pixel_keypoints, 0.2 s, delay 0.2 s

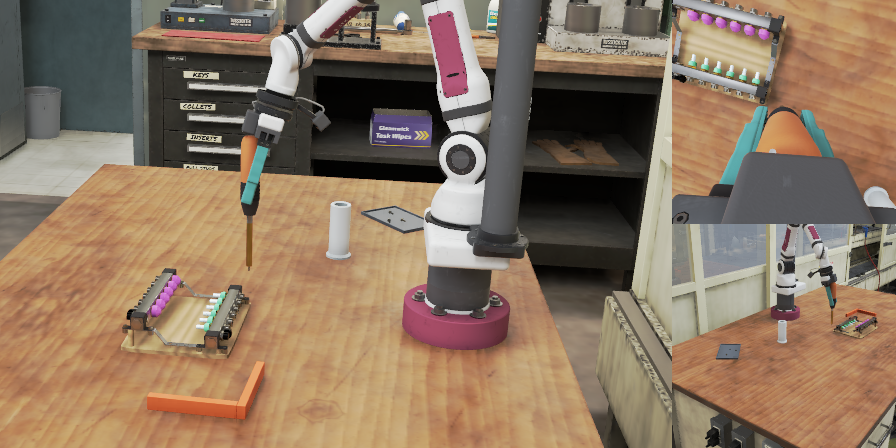R -146 -49 1634, -31 94 17, -10 -21 97, 32. Camera 652, 5 -95 -31

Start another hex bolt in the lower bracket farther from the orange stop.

R431374469412483480407478460
